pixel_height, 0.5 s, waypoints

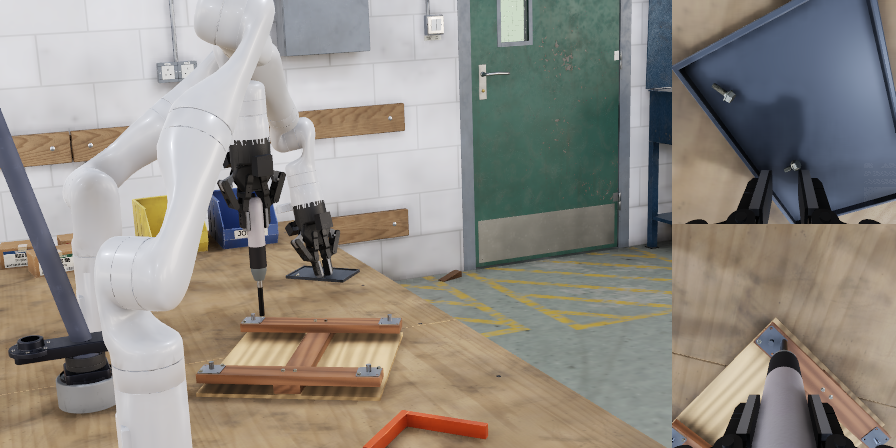R -170 348 1731, 0 100 1, 83 -1 56, 32. L -61 552 2125, 17 97 -20, 77 0 64, 19. Camera 584, -1 21 98, 100 5 0

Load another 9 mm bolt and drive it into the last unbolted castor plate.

R254218230500500500468 L320262039500500500490
